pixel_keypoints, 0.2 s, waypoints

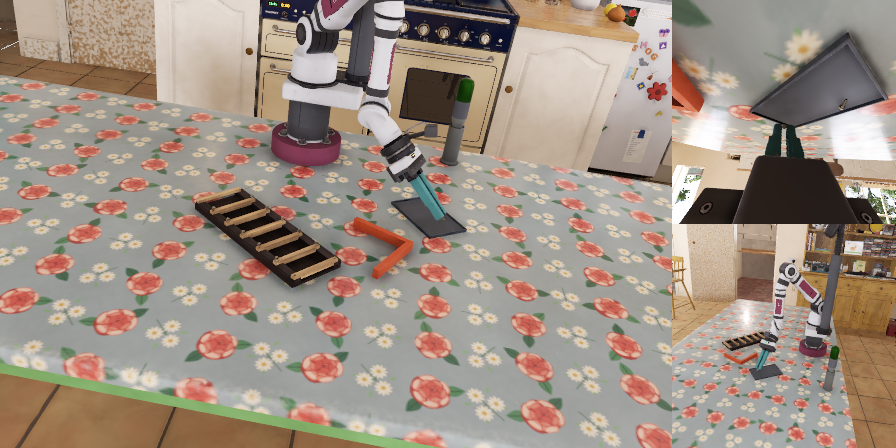R 212 -25 1274, 55 82 13, 44 -42 79, 6. Camera 644, 12 -85 -51

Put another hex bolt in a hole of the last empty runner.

R569394487599470489602465485
